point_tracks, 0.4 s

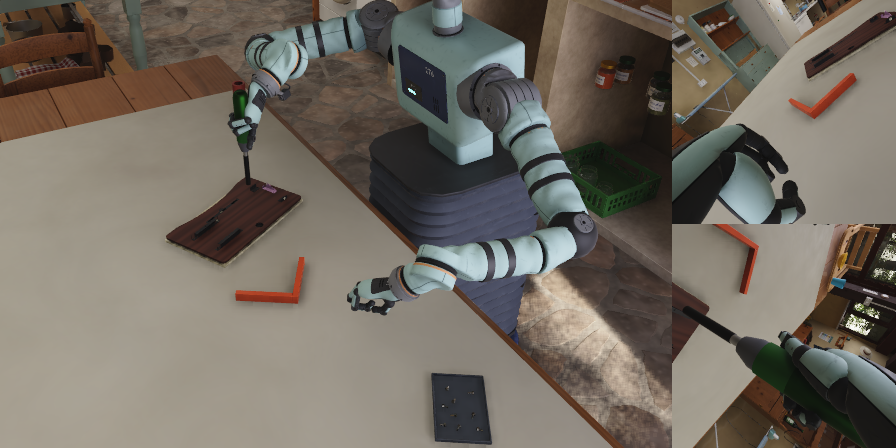R -239 -203 1484, -87 42 26, 15 72 -67, 0, tips 56 80 66, 17 31 73, 4 22 58. L 61 169 1339, -11 69 72, 98 19 -4, 4, tips 14 -27 90, 15 -51 92, 6 -36 62. Base. Camera 1003, 0 -80 -59
0: (270.6, 101.6, 1.453)
1: (222.7, 124.8, 1.491)
2: (223.0, 130.7, 1.477)
3: (0.056, 0.080, 0.066)
4: (0.017, 0.031, 0.073)
5: (0.004, 0.022, 0.058)
10: (375.8, 271.0, 1.252)
11: (372.7, 312.1, 1.338)
12: (360.4, 309.7, 1.339)
13: (0.014, -0.027, 0.090)
14: (0.015, -0.051, 0.092)
15: (0.006, -0.036, 0.062)
base: (0.000, 0.000, 0.000)

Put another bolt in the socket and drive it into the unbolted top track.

0: (278.0, 96.0, 1.440)
1: (229.5, 120.0, 1.477)
2: (230.0, 125.9, 1.463)
3: (0.054, 0.080, 0.068)
4: (0.017, 0.029, 0.066)
5: (0.005, 0.025, 0.050)
10: (408.7, 293.2, 1.204)
11: (406.4, 338.5, 1.283)
12: (393.7, 334.9, 1.287)
13: (0.015, -0.027, 0.091)
14: (0.015, -0.052, 0.092)
15: (0.006, -0.037, 0.062)
